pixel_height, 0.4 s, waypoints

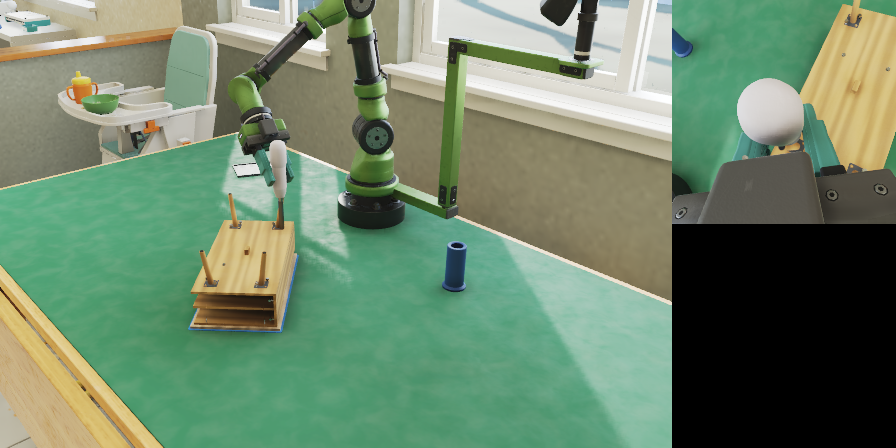R -118 521 1343, 37 70 -62, -86 0 -51, 33. Camera 717, 0 42 91, 100 0 0

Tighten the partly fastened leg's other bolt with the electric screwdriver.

R279178191501500501467
